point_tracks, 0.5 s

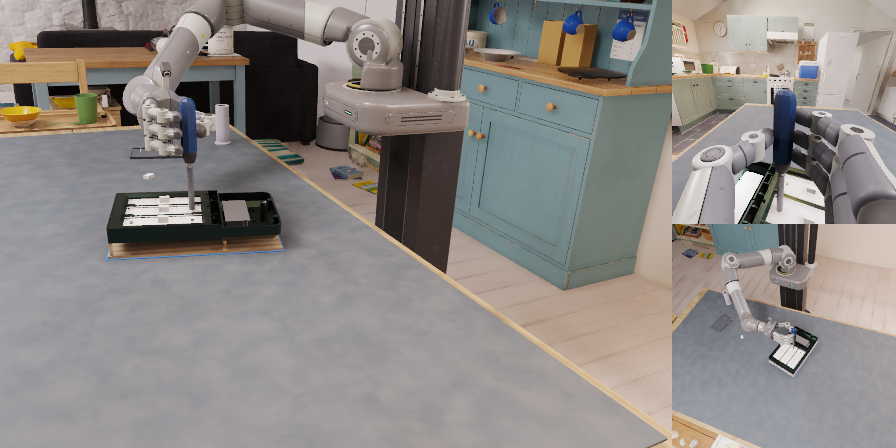R -277 -171 1155, 49 37 -79, -87 16 -47, 21, tips 0 -24 175, 30 20 178, 0 20 178, -30 20 178. Base. Camera 490, 5 -93 -37
0: (167.0, 115.1, 1.249)
1: (196.0, 129.3, 1.164)
2: (174.2, 131.3, 1.145)
3: (0.000, -0.024, 0.175)
4: (0.030, 0.020, 0.178)
5: (0.000, 0.020, 0.178)
6: (-0.030, 0.020, 0.178)
base: (0.000, 0.000, 0.000)

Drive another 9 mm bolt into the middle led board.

0: (167.2, 117.7, 1.251)
1: (192.2, 132.7, 1.163)
2: (178.4, 134.0, 1.151)
3: (0.000, -0.005, 0.167)
4: (0.030, 0.009, 0.174)
5: (0.000, 0.011, 0.175)
6: (-0.030, 0.010, 0.175)
